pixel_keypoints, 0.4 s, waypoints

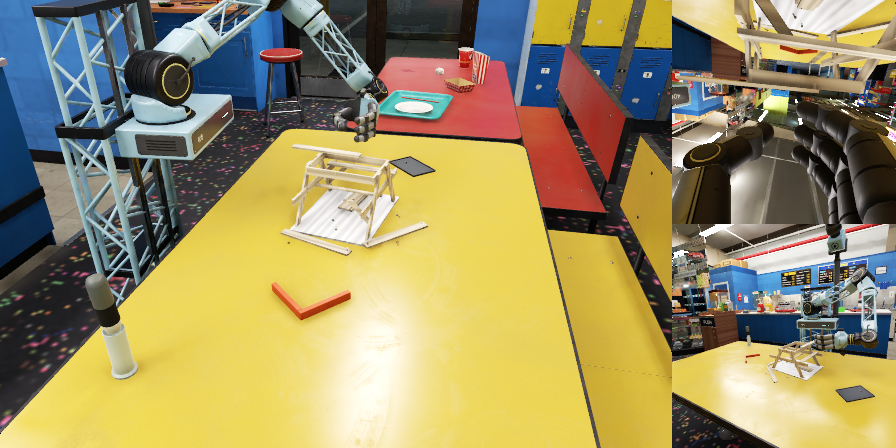R 46 -293 1565, -29 57 -77, 96 18 -22, 23, tips 0 -24 176, 30 23 178, 0 22 178, -30 22 179. Base. Camera 729, -1 -87 -49

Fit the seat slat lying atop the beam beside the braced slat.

R514333504499358504509352500t500500500i500500500m500500500r500500500 B500500500
